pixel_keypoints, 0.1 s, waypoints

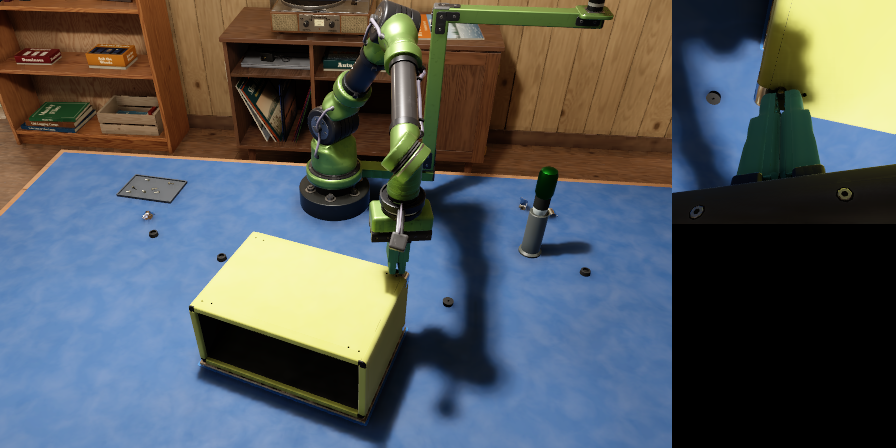R 103 67 973, 1 75 66, -100 4 -3, 5. Camera 814, -1 -79 -61

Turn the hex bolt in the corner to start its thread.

R565477500567559497556556503
